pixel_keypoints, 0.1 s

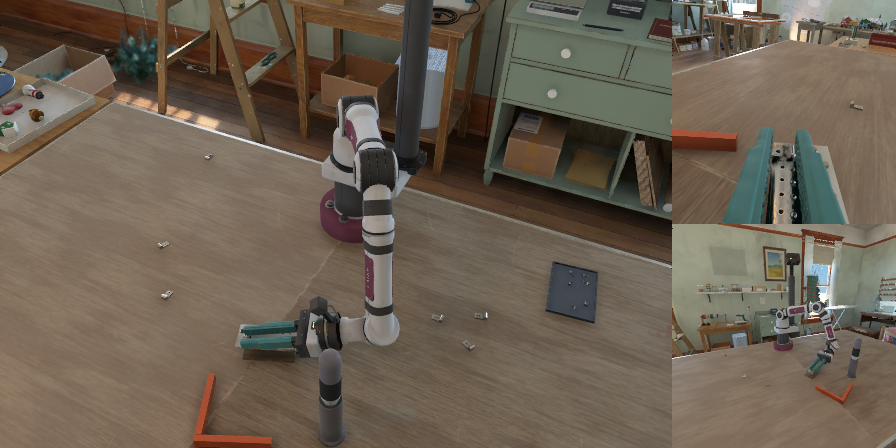R -161 209 1110, -98 10 19, 8 -66 75, 19. Camera 1718, -1 -75 -67

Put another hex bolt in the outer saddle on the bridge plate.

R475659497410679496415650499
